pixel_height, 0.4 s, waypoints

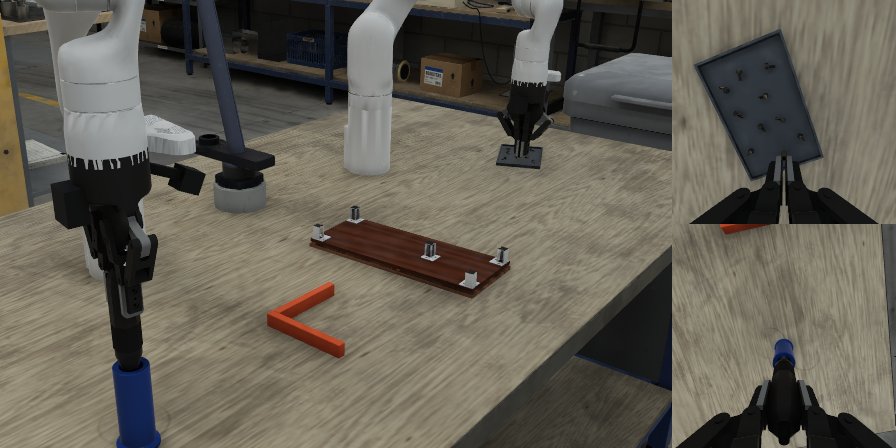R -213 378 742, 1 100 0, 62 0 -78, 28. L 414 527 1728, -2 100 -2, 81 0 -58, 2. Camera 571, 0 38 92, 100 -1 0

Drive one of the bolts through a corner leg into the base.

R118232251500500500472 L512142068489550513501
